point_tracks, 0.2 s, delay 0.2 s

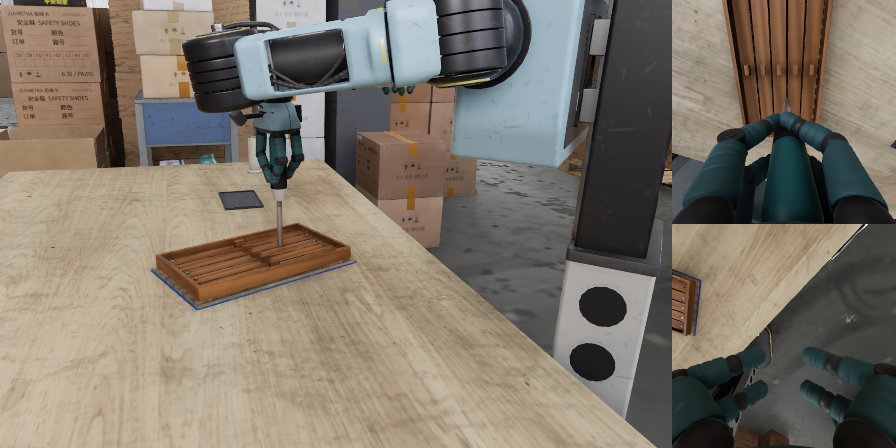R 141 -289 1269, -1 95 32, 50 -27 82, 30, tips 19 -23 109, 19 23 109, -19 23 109, -19 -23 109. L -103 -92 1029, 2 95 32, -61 -25 75, 0, tips 22 3 129, 19 -8 132, -19 1 128, -19 10 133. Base. Camera 411, 2 -95 -32
0: (399.7, 41.0, 1.230)
1: (392.4, 97.3, 1.249)
2: (401.4, 95.4, 1.290)
3: (0.019, -0.023, 0.109)
4: (0.019, 0.023, 0.109)
5: (-0.019, 0.023, 0.109)
6: (-0.019, -0.023, 0.109)
10: (275.9, 107.6, 0.991)
11: (276.4, 172.3, 1.037)
12: (282.2, 174.2, 1.022)
13: (0.022, 0.003, 0.129)
14: (0.019, -0.008, 0.132)
15: (-0.019, 0.001, 0.128)
16: (-0.019, 0.010, 0.133)
base: (0.000, 0.000, 0.000)

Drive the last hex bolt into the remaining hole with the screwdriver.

0: (399.7, 41.0, 1.231)
1: (392.3, 97.2, 1.249)
2: (401.3, 95.4, 1.290)
10: (274.6, 108.3, 0.993)
11: (277.8, 173.0, 1.039)
12: (277.5, 175.3, 1.020)
13: (0.019, -0.004, 0.125)
14: (0.019, 0.012, 0.122)
15: (-0.019, 0.013, 0.122)
16: (-0.019, -0.013, 0.121)
